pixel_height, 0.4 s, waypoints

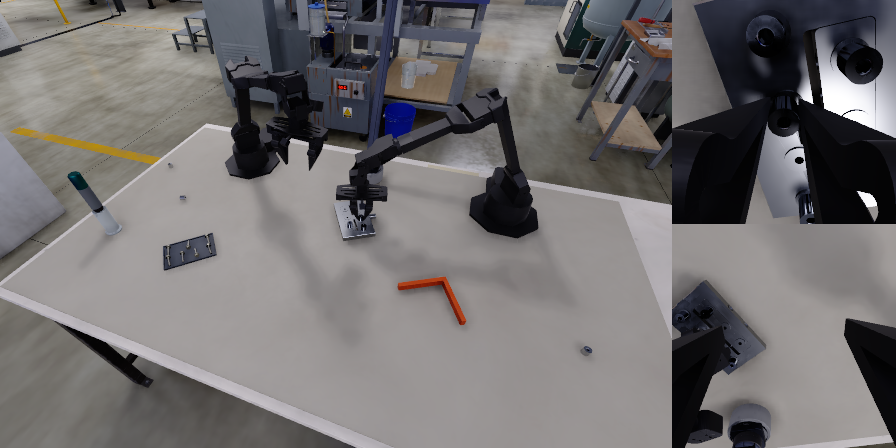R -107 480 709, -4 100 1, -92 -4 39, 66. L 64 700 733, 2 100 0, -100 2 9, 15. Camera 738, -1 71 71, 100 2 0

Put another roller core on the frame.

R298162258500500500500 L360215036500500501515
